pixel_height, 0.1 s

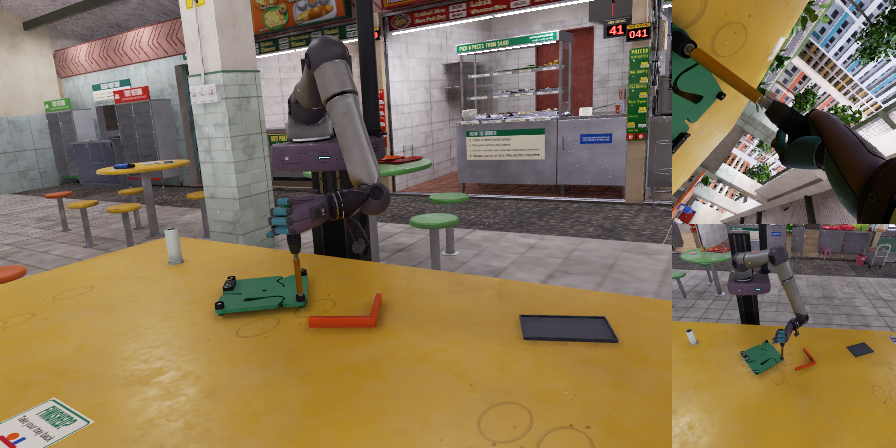R -169 236 1104, -92 6 39, -39 4 -92, 0, tips 35 64 102, 20 39 66, 6 39 66, -10 35 60, -24 36 55. Base. Camera 421, -2 22 98, 100 8 0

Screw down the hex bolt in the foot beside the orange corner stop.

R266224183500500499500t499500500i501506493m500507492r499509493l501506494 B500500500
